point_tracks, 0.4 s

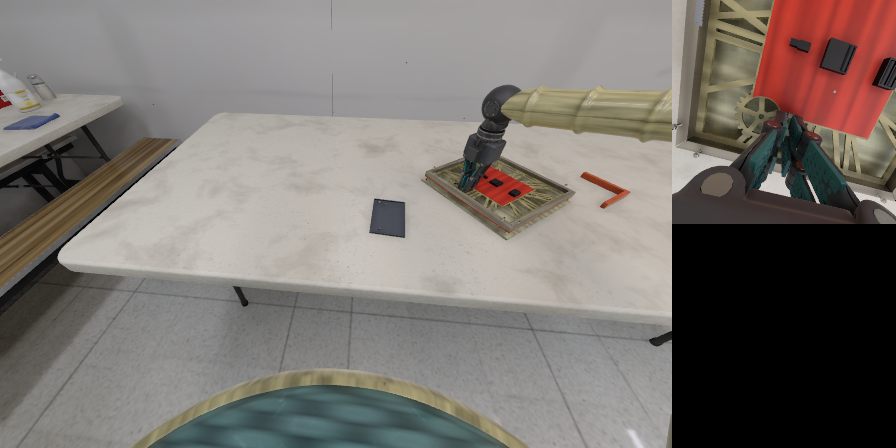R 412 -129 772, 3 70 72, 50 61 -62, 6. Base. Head 6 44. Camera 1258, 0 -71 -70
0: (483.2, 145.8, 0.686)
1: (464.5, 179.3, 0.780)
2: (471.5, 183.6, 0.763)
base: (0.000, 0.000, 0.000)
head: (0.109, 0.775)

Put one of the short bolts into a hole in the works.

0: (483.6, 146.4, 0.687)
1: (464.9, 179.7, 0.781)
2: (471.9, 184.0, 0.765)
